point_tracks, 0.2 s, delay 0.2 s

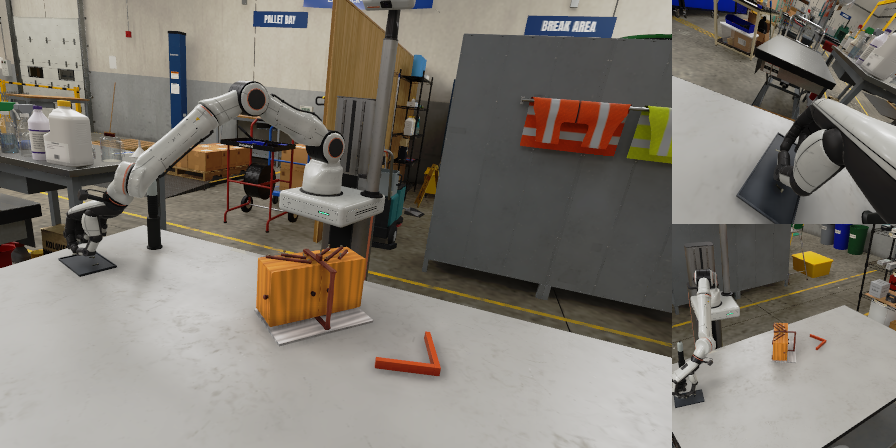R -735 88 1088, -26 96 13, -86 -29 42, 0, tips 24 56 155, 26 75 157, 9 62 101, -14 58 90, -30 57 81. Base. Camera 503, 10 -95 -30
0: (85.2, 213.6, 1.073)
1: (79.6, 255.0, 1.084)
2: (75.6, 252.7, 1.093)
3: (0.024, 0.056, 0.155)
4: (0.026, 0.075, 0.157)
5: (0.009, 0.062, 0.101)
6: (-0.014, 0.058, 0.090)
7: (-0.030, 0.057, 0.081)
base: (0.000, 0.000, 0.000)

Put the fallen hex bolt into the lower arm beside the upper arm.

0: (86.7, 216.2, 1.108)
1: (81.6, 257.0, 1.113)
2: (78.6, 255.0, 1.124)
3: (0.024, 0.056, 0.154)
4: (0.026, 0.074, 0.156)
6: (-0.014, 0.057, 0.090)
7: (-0.030, 0.056, 0.081)
